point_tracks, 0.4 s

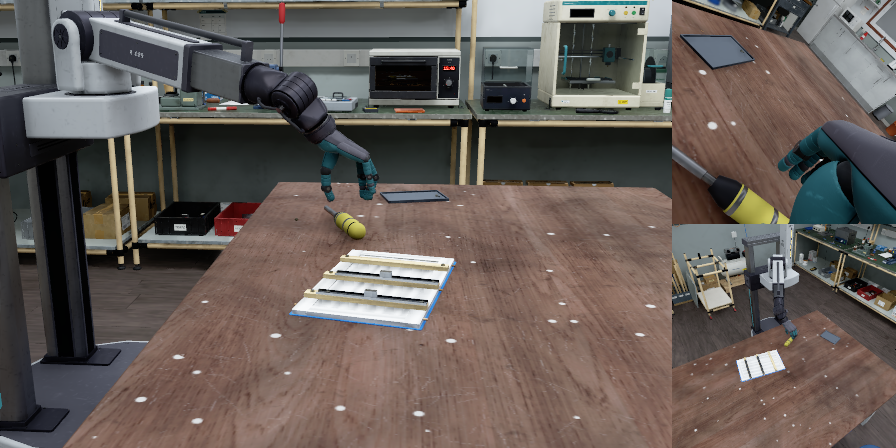R 24 -61 1484, 0 97 26, 95 -8 30, 56, tips 15 12 122, 21 83 123, 4 83 123, -12 84 120, -27 85 106. Base. Camera 1165, 0 -97 -26
0: (346.9, 133.0, 1.453)
1: (328.9, 193.8, 1.472)
2: (364.5, 191.1, 1.495)
3: (0.015, 0.012, 0.122)
4: (0.021, 0.083, 0.123)
5: (0.004, 0.083, 0.123)
6: (-0.012, 0.084, 0.120)
7: (-0.027, 0.085, 0.106)
base: (0.000, 0.000, 0.000)

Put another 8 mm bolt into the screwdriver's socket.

0: (346.5, 126.4, 1.449)
1: (328.5, 187.5, 1.468)
2: (364.1, 184.9, 1.491)
7: (-0.027, 0.085, 0.105)
